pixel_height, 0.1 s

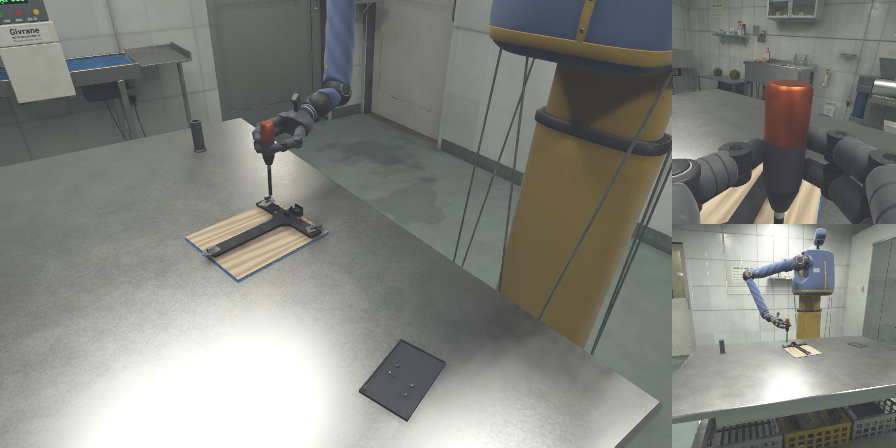R -179 467 1116, -47 12 -87, -88 -4 47, 26, tips 0 -25 176, 15 22 177, -15 23 177. Base. Camera 669, 0 54 84, 100 0 0

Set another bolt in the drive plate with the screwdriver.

R270146206514499501485t500519493i500486495m500485494 B500500500
